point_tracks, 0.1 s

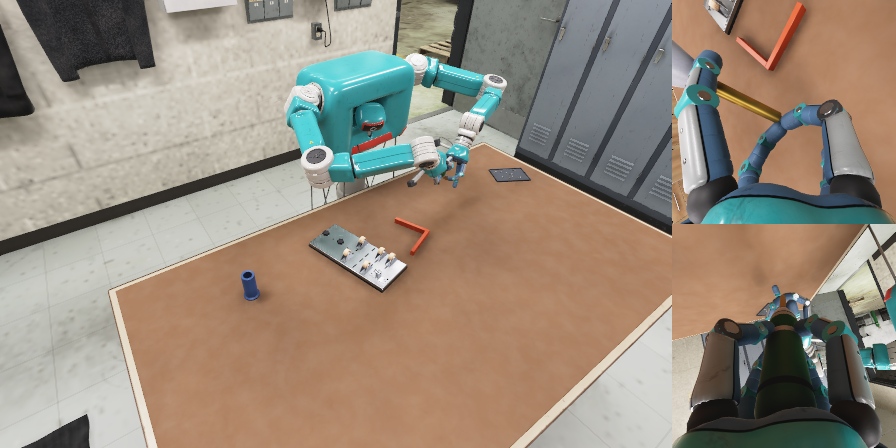R 332 -176 1213, 44 9 89, 1 -100 9, 27, tips 0 -21 122, 22 0 122, 0 19 123, -19 0 122. L 397 -157 1345, -38 92 10, -69 -35 63, 0, tips 0 6 111, 75 0 122, 0 -5 111, -76 0 122. Base. Camera 895, 0 -76 -65
0: (429.8, 159.5, 1.106)
1: (437.9, 175.6, 1.211)
2: (437.7, 161.2, 1.216)
3: (0.000, -0.021, 0.122)
4: (0.022, 0.000, 0.122)
5: (0.000, 0.019, 0.123)
6: (-0.019, 0.000, 0.122)
10: (459.8, 147.5, 1.332)
11: (443.5, 178.3, 1.351)
12: (448.4, 179.8, 1.338)
13: (0.000, 0.006, 0.111)
14: (0.075, 0.000, 0.122)
15: (0.000, -0.005, 0.111)
16: (-0.076, 0.000, 0.122)
base: (0.000, 0.000, 0.000)

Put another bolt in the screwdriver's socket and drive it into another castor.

0: (429.9, 159.3, 1.106)
1: (437.8, 173.1, 1.212)
2: (437.7, 163.1, 1.215)
3: (0.000, 0.010, 0.101)
4: (-0.021, -0.003, 0.083)
5: (0.000, -0.022, 0.089)
6: (0.022, -0.004, 0.086)
10: (460.2, 147.6, 1.332)
11: (443.7, 178.3, 1.351)
12: (448.7, 179.8, 1.336)
13: (0.000, 0.008, 0.111)
15: (0.000, -0.008, 0.111)
